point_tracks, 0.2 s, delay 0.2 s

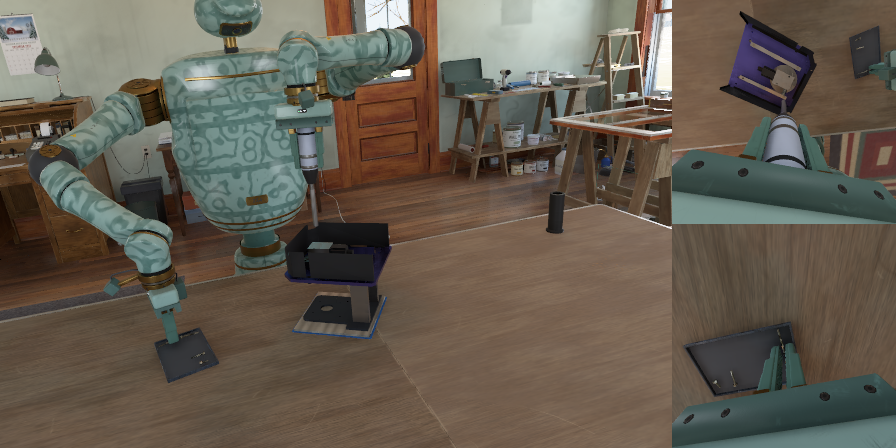R -340 230 980, 9 94 34, -50 -26 83, 7. L -55 -128 979, 8 94 33, -99 5 10, 36. Base. Camera 537, -9 -94 -34
0: (158.2, 282.2, 0.939)
1: (172.2, 336.8, 0.969)
2: (169.5, 331.0, 0.991)
10: (302.1, 101.7, 0.939)
11: (294.8, 161.9, 0.982)
12: (321.7, 160.2, 0.977)
base: (0.000, 0.000, 0.000)

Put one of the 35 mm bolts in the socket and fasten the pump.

0: (158.4, 283.1, 0.935)
1: (172.5, 338.2, 0.964)
2: (169.6, 332.0, 0.988)
10: (302.0, 101.1, 0.939)
11: (297.1, 161.3, 0.981)
12: (319.2, 159.8, 0.977)
